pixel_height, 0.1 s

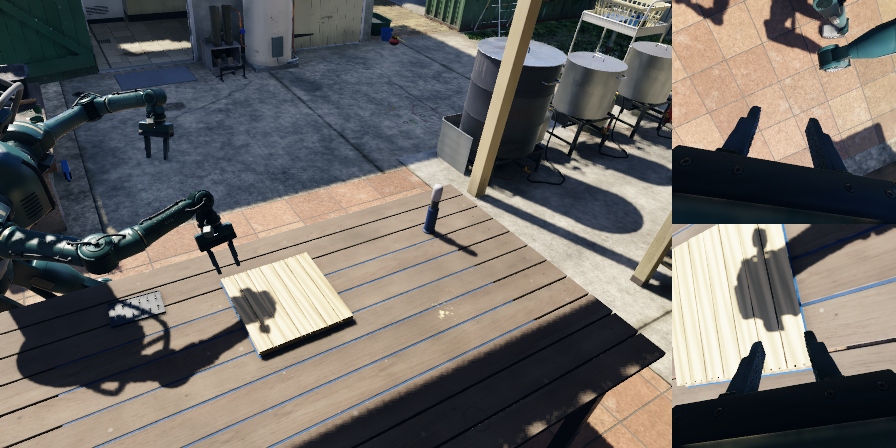R -262 1005 1071, 38 85 -37, -86 17 -48, 47. L -598 931 1563, -3 96 -29, -99 0 12, 54. Base. Camera 1104, 4 61 79, 100 -6 0

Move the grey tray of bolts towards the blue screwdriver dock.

R227265099500500500500 L156155173500500500500 B501502499
